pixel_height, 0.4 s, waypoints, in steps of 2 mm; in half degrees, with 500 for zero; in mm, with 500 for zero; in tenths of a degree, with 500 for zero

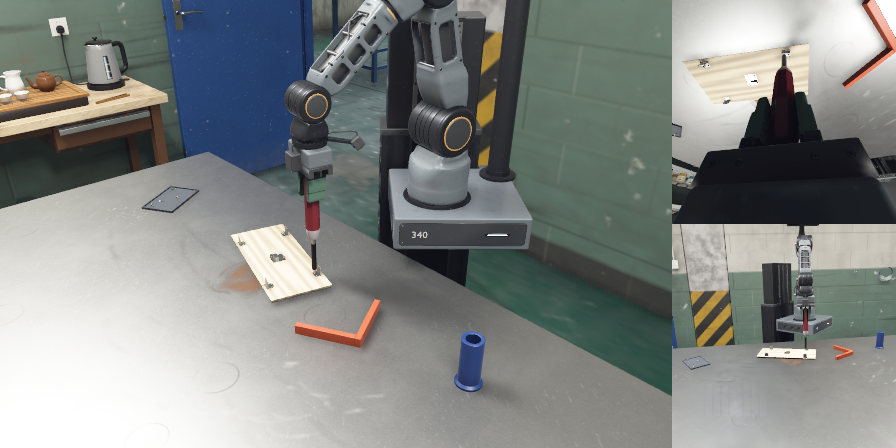R -57 508 1105, 0 100 0, 47 0 -89, 28. Base. Camera 1477, -1 47 88, 100 2 0

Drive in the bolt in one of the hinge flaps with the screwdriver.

R311191484500498500472 B500500500
